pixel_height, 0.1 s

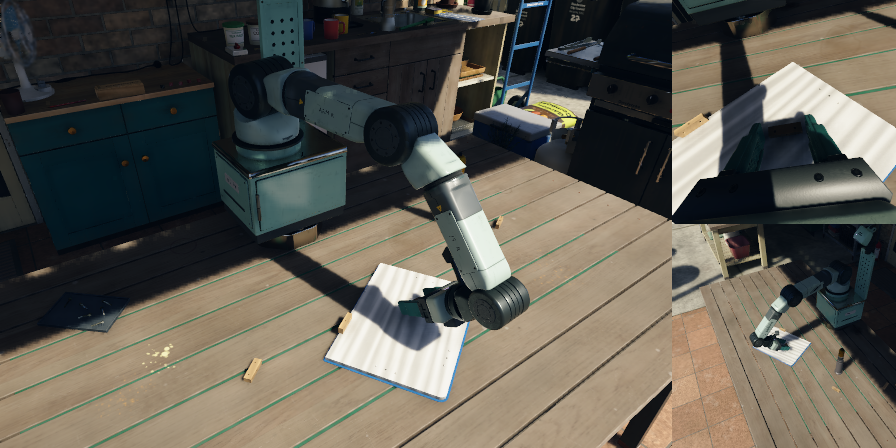R 172 670 729, -45 60 66, 83 0 56, 57. Camera 697, 0 55 84, 100 -1 0

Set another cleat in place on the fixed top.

R417301027500500500460
